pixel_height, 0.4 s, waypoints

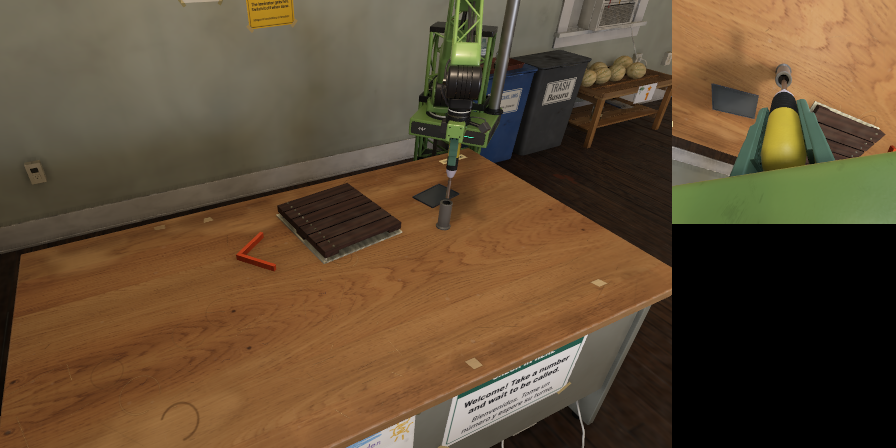R 347 642 1283, 1 100 -1, -33 -1 -94, 33. Base. Camera 876, 0 56 83, 100 1 0

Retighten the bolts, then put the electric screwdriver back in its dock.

R449177182500500500468
